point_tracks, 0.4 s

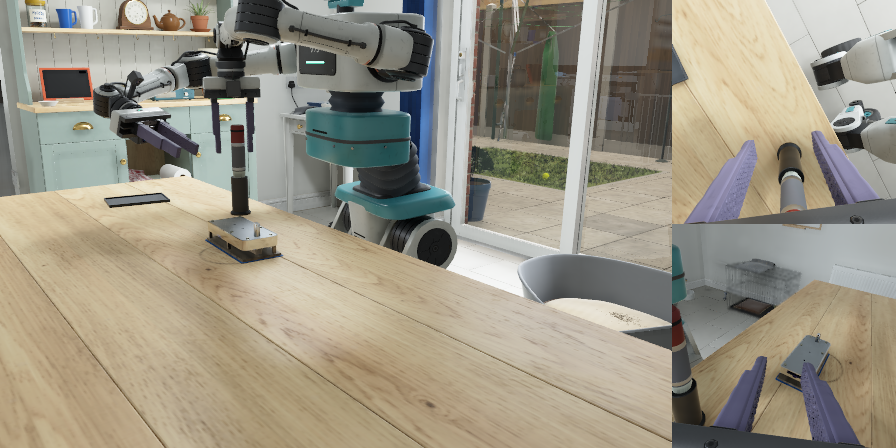R -325 -160 1327, 78 47 -40, -55 22 -81, 40. L -245 -185 1497, 0 97 25, 96 -7 26, 64. Base. Camera 1112, 0 -97 -26
0: (146.1, 125.1, 1.375)
1: (193.4, 146.5, 1.351)
2: (172.5, 149.8, 1.302)
10: (231.1, 95.8, 1.467)
11: (250.8, 145.8, 1.507)
12: (215.7, 147.2, 1.486)
base: (0.000, 0.000, 0.000)

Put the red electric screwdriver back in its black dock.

0: (146.0, 125.1, 1.375)
1: (193.4, 146.4, 1.351)
2: (172.5, 149.8, 1.302)
10: (231.2, 95.3, 1.467)
11: (250.8, 145.4, 1.509)
12: (215.8, 146.7, 1.487)
